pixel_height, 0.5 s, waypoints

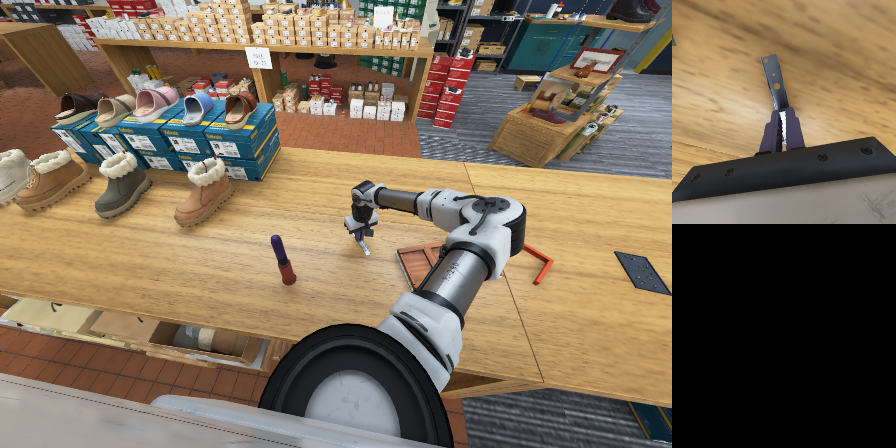R 89 688 512, 1 100 0, -91 1 -41, 7. Base. Head 9 50. Camera 705, 0 77 64, 100 0 0

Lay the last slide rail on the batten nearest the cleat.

R365233051500503500493 B500500500
